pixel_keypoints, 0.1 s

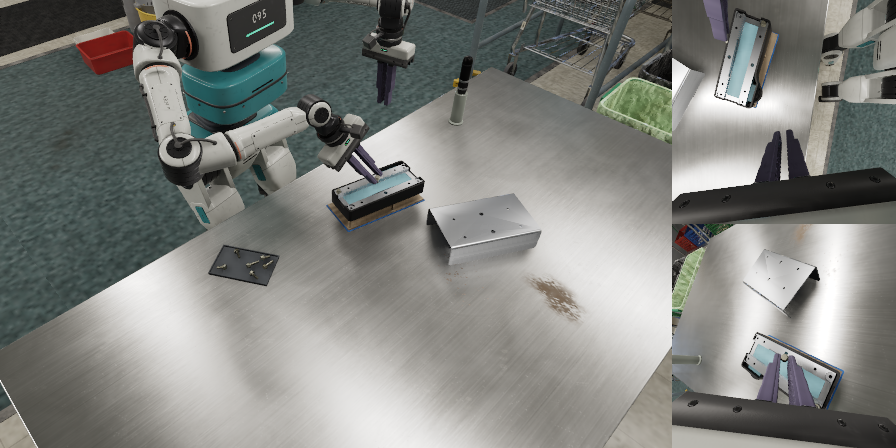R 96 -122 1335, 56 48 68, -57 81 -12, 13. L 133 -344 1457, -1 71 70, -85 -38 37, 10. Base. Camera 1745, 1 -71 -70

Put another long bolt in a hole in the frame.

R529373517555410515551423512 L550251500542310500552314500 B500500500
